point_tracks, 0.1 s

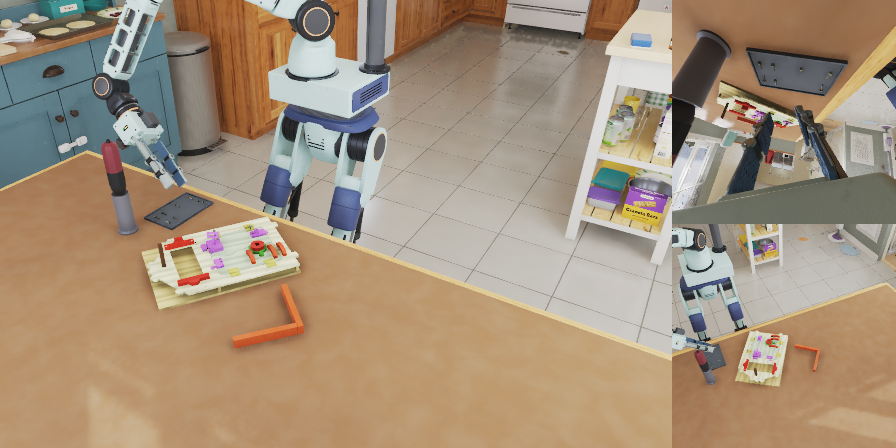R -400 -112 1429, 57 82 -10, 35 -14 92, 40. Base. Camera 773, 0 -84 -54
0: (144.8, 137.9, 1.440)
1: (163.6, 178.1, 1.401)
2: (178.6, 176.5, 1.457)
base: (0.000, 0.000, 0.000)

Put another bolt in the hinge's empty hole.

0: (141.9, 140.3, 1.457)
1: (160.4, 179.4, 1.415)
2: (177.6, 176.0, 1.467)
